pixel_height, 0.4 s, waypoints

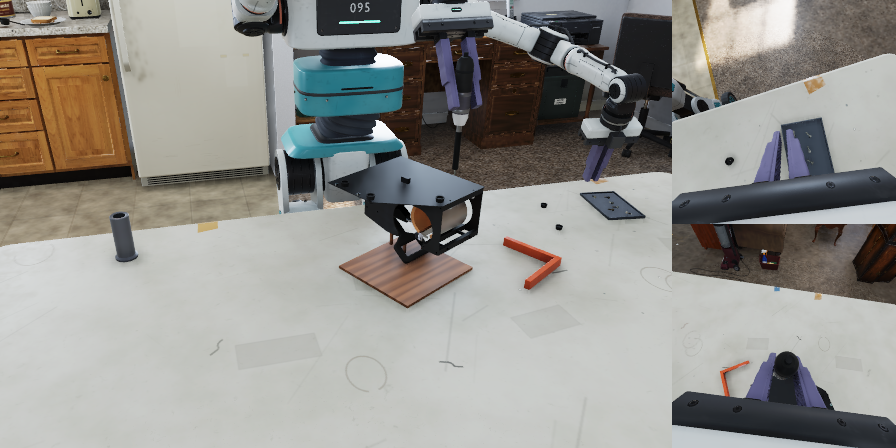R 220 281 978, 14 84 -53, -97 1 -24, 30. L 657 590 1381, 0 95 31, 100 -2 7, 11. Base. Camera 659, 0 47 88, 100 0 0

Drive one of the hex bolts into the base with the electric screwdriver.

R459120347500500500471 L594185032502495499500
